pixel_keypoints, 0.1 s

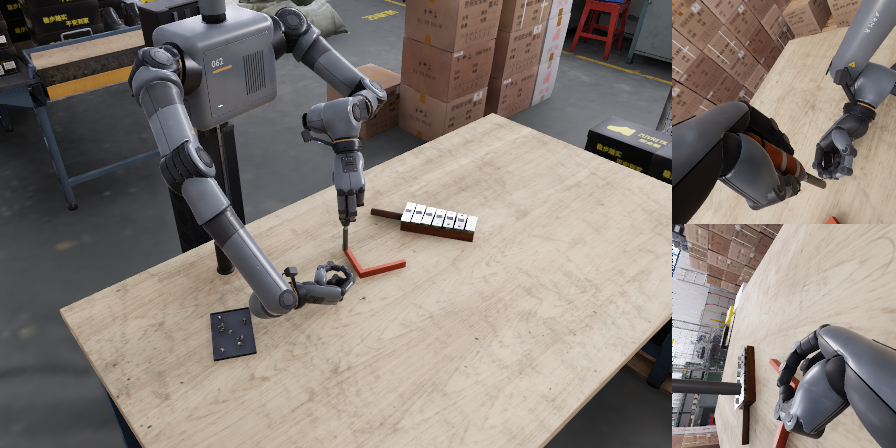R 15 106 1398, 38 -62 69, 83 55 3, 0, tips 17 41 107, 24 51 108, 6 44 69, -13 42 61. L 21 -29 1313, 3 79 62, -14 -61 78, 21, tips 16 -27 123, 25 -65 124, 6 -65 125, -14 -43 56. Base. Camera 991, -1 -81 -59

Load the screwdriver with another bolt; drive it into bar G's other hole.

R486614500t501502499i500498499m500500500r500500500 L507414500506474495508485504t505469488i500514495m500517492r500500500 B500500500
